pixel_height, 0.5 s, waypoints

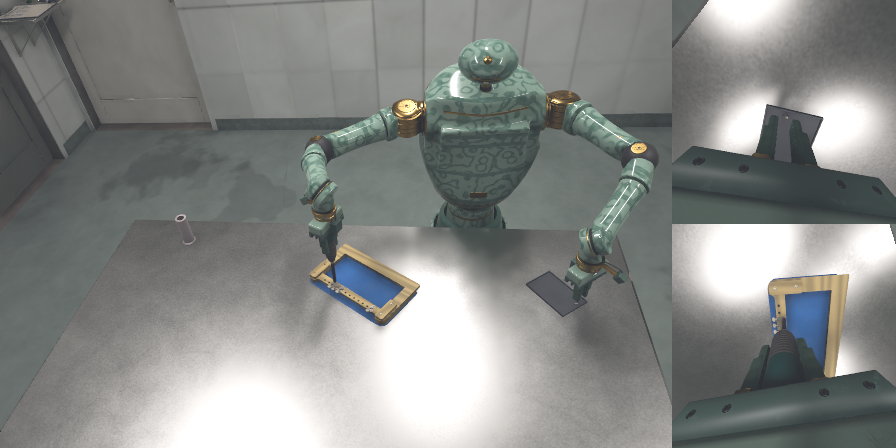R -136 1097 1136, -1 100 0, 55 0 84, 35. L 567 1233 1000, 1 100 0, -87 1 -49, 18. Base. Camera 1282, -7 66 74, 99 11 0

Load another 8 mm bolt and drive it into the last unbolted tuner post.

R329245184500500500490 L579293049 B500500500
